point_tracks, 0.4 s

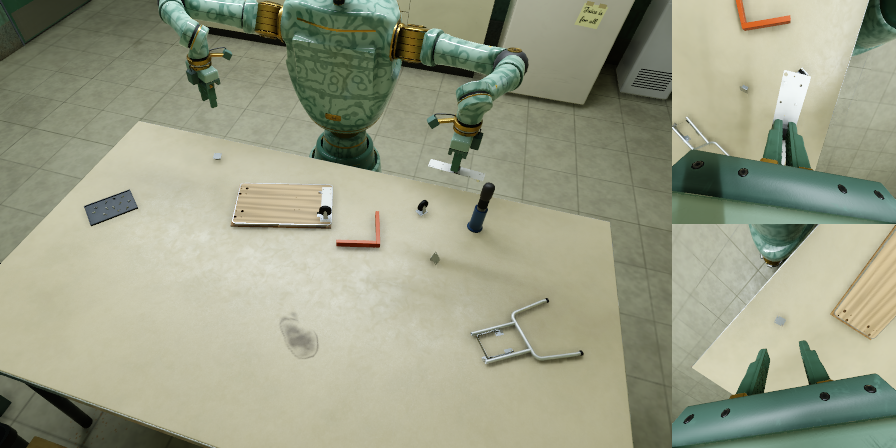R -400 -391 1442, -1 65 76, 67 57 -48, 42. L 324 -159 1237, -1 65 76, 39 -69 61, 7. Base. Camera 1854, 1 -65 -76
0: (200.0, 64.2, 1.351)
1: (202.9, 94.7, 1.457)
2: (213.5, 103.3, 1.427)
10: (464.6, 128.4, 1.146)
11: (455.7, 161.3, 1.245)
12: (453.5, 167.4, 1.229)
base: (0.000, 0.000, 0.000)

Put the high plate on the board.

0: (200.2, 64.0, 1.351)
1: (203.2, 94.5, 1.457)
2: (213.7, 103.1, 1.427)
10: (465.0, 128.2, 1.146)
11: (455.8, 161.9, 1.243)
12: (454.1, 166.5, 1.230)
base: (0.000, -0.101, -0.001)
